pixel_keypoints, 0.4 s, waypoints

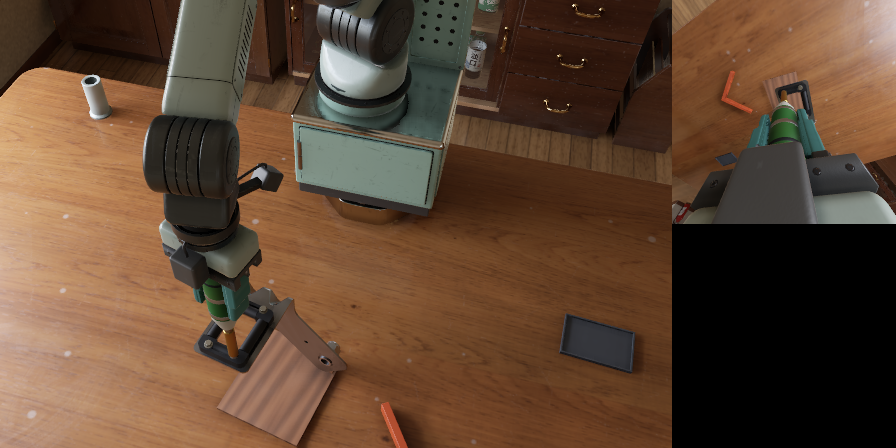R -133 84 801, -1 65 76, -86 -39 33, 38. Camera 1002, 1 -64 -77

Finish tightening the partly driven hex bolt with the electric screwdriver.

R373511505402623507370598502
